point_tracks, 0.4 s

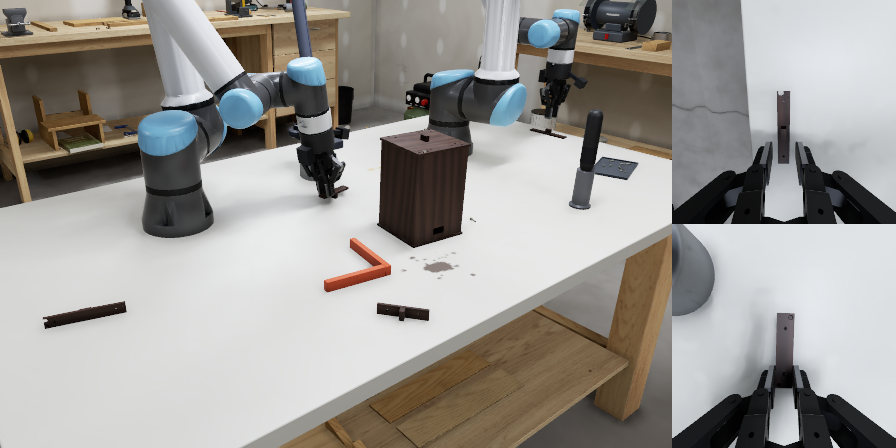R -25 -90 1404, 13 82 55, 75 28 -60, 18. L 679 -358 1893, 0 91 42, -78 26 -57, 26. Camera 544, 0 -91 -42
0: (316.4, 138.2, 1.338)
1: (318.2, 182.6, 1.416)
2: (330.3, 186.5, 1.393)
10: (557.0, 70.4, 1.843)
11: (546.8, 110.3, 1.880)
12: (555.2, 108.0, 1.906)

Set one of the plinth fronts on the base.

0: (316.4, 138.1, 1.338)
1: (321.1, 183.5, 1.411)
2: (327.4, 185.6, 1.398)
10: (555.3, 83.8, 1.861)
11: (545.2, 123.0, 1.899)
12: (553.6, 120.6, 1.925)
